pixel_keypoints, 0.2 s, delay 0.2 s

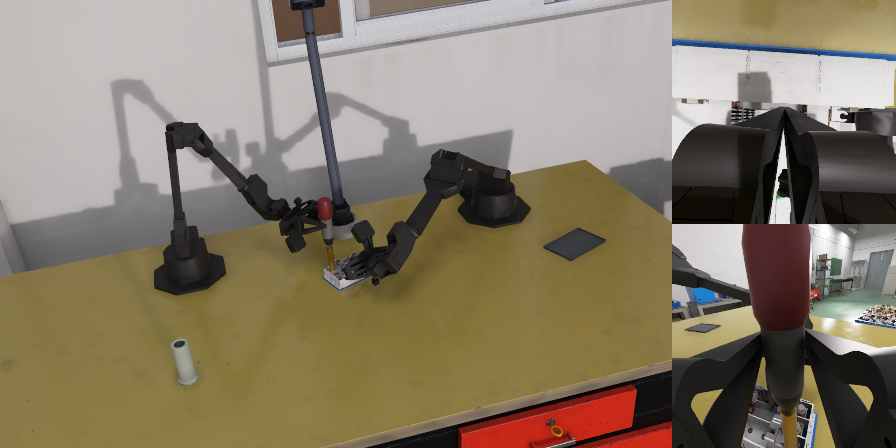R -25 -1 1906, 81 20 -55, -57 45 -69, 31. L 44 111 1958, -46 8 88, -82 35 -46, 0. Camera 1095, -10 -87 -49

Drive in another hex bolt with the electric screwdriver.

R455484499494493497485503501 L537557500512561500518557500
